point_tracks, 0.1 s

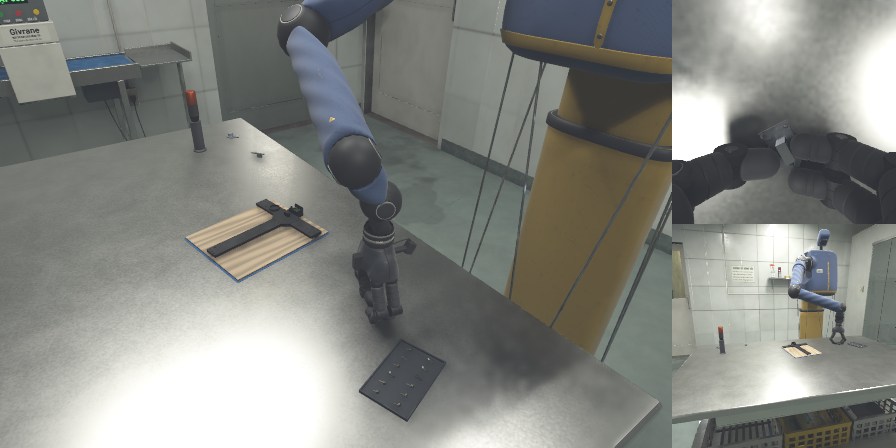R 79 180 952, -1 84 54, 34 51 -79, 7, tips 0 -15 157, 15 14 159, -15 14 159. Base. Camera 669, 0 -84 -54
0: (375.5, 263.0, 0.888)
1: (369.9, 303.9, 0.963)
2: (375.0, 312.2, 0.942)
3: (0.000, -0.015, 0.157)
4: (0.015, 0.014, 0.159)
5: (-0.015, 0.014, 0.159)
base: (0.000, 0.000, 0.000)

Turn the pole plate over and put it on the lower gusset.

0: (375.5, 262.6, 0.887)
1: (370.2, 304.2, 0.961)
2: (374.6, 311.2, 0.943)
3: (0.000, -0.013, 0.159)
4: (0.015, 0.011, 0.160)
5: (-0.015, 0.011, 0.160)
